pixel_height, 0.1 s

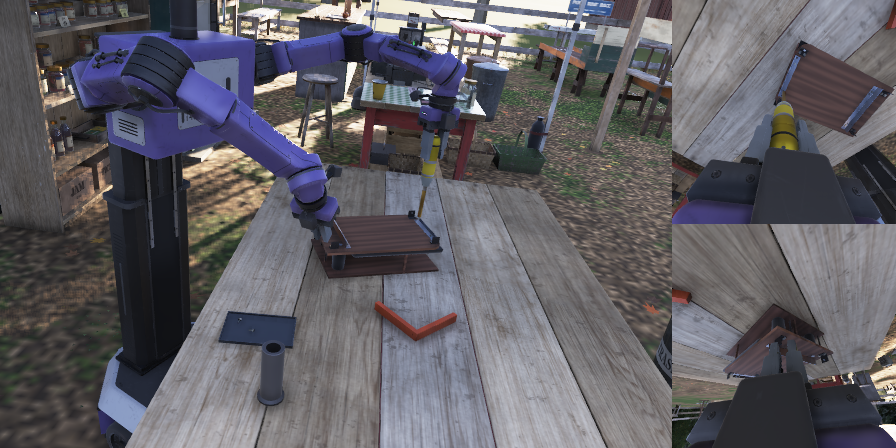R 24 553 1052, 24 86 45, -91 3 42, 12. L 293 406 1273, 0 100 -1, -88 0 -48, 34. Base. Camera 685, 4 45 89, 100 -10 0

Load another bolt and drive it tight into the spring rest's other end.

R303244123486496506500 L431156270500500500467 B500500500
